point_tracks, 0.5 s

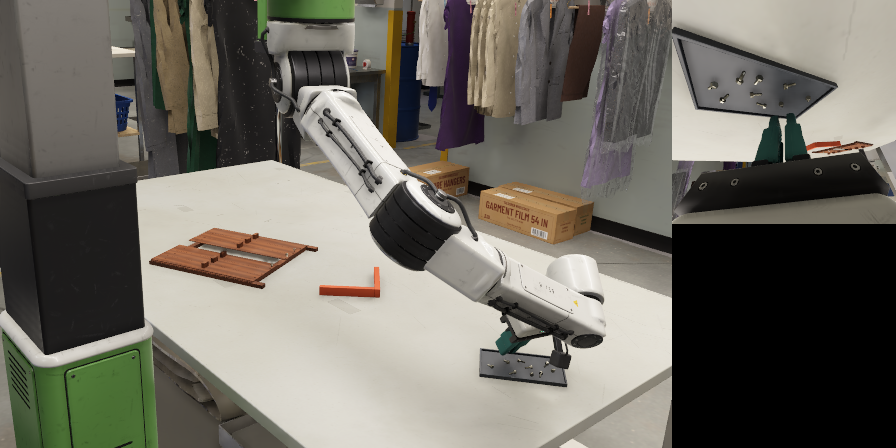R 308 216 1292, -28 56 78, -91 11 -40, 10. Base. Camera 644, 3 -95 -32
0: (540.3, 312.9, 1.198)
1: (513.7, 342.2, 1.298)
2: (500.0, 345.1, 1.286)
base: (0.000, 0.000, 0.000)

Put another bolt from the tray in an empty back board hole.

0: (547.0, 331.8, 1.188)
1: (515.2, 349.3, 1.296)
2: (501.5, 352.3, 1.284)
